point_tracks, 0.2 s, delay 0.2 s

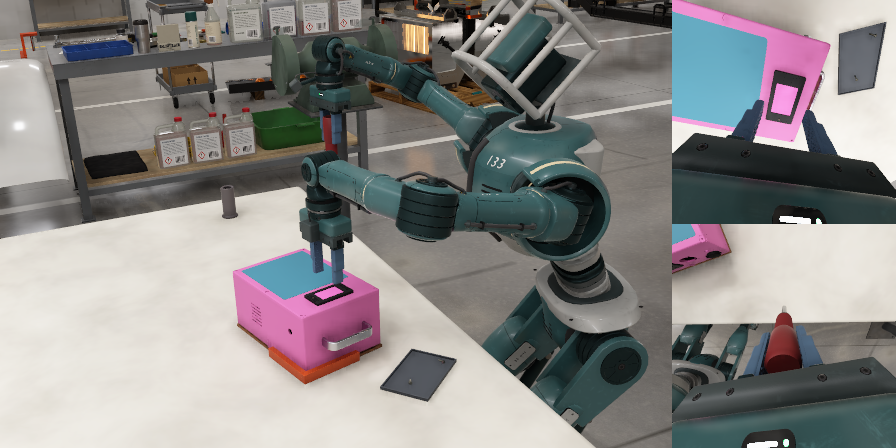R -11 -210 1869, 3 93 36, -55 -28 78, 34. L -16 92 1502, 4 93 37, 59 28 -76, 55. Base. Camera 833, -5 -93 -38
0: (328.6, 86.4, 1.826)
1: (336.5, 138.2, 1.848)
2: (324.1, 133.9, 1.890)
10: (323.6, 212.7, 1.457)
11: (338.1, 276.9, 1.473)
12: (315.7, 264.3, 1.530)
base: (0.000, 0.000, 0.000)

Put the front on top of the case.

0: (328.7, 85.8, 1.825)
1: (332.6, 136.3, 1.860)
2: (328.0, 134.6, 1.876)
10: (323.5, 210.1, 1.456)
11: (338.0, 274.4, 1.472)
12: (315.6, 261.9, 1.529)
